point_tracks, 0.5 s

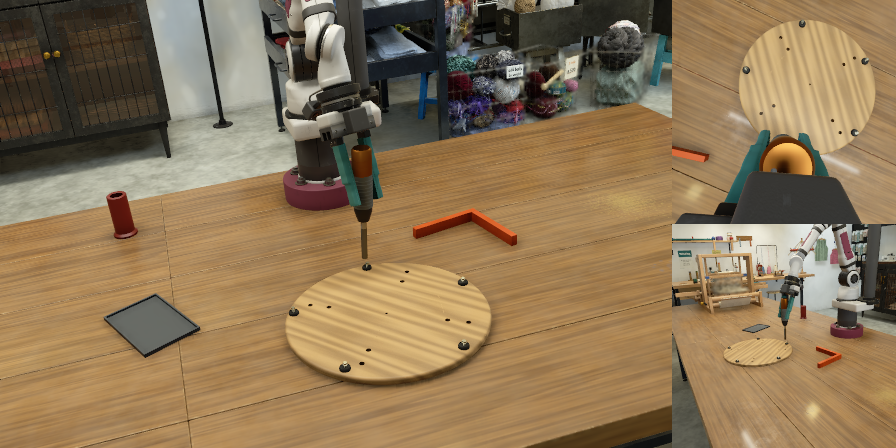R 46 -46 1160, 26 96 12, -83 29 -48, 32. Camera 634, -10 -89 -45
0: (344.7, 119.9, 1.145)
1: (377.5, 189.5, 1.172)
2: (350.9, 198.3, 1.147)

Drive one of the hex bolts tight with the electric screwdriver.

0: (363.2, 121.5, 1.152)
1: (380.1, 195.4, 1.173)
2: (370.1, 197.8, 1.163)
